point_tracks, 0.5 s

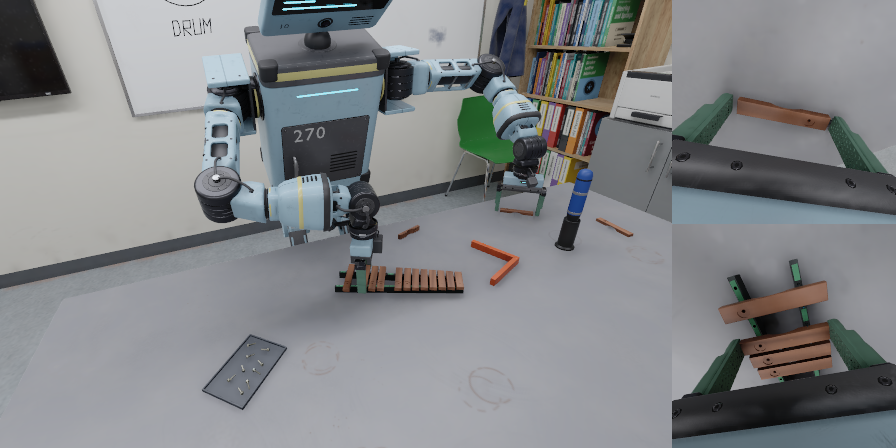R 73 128 893, 7 87 49, 20 -49 85, 95. L 600 -49 1176, 7 87 49, -91 -15 39, 110. Base. Camera 585, -7 -87 -49
0: (362.3, 233.1, 0.834)
1: (360.7, 288.7, 0.844)
2: (366.6, 260.6, 0.942)
10: (522.9, 174.5, 1.117)
11: (494.7, 205.8, 1.201)
12: (538.1, 211.1, 1.151)
base: (0.000, 0.000, 0.000)

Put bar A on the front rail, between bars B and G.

0: (362.2, 232.3, 0.833)
1: (360.3, 290.1, 0.837)
2: (366.9, 258.4, 0.947)
10: (523.1, 173.8, 1.116)
11: (498.0, 205.5, 1.196)
12: (534.8, 210.0, 1.153)
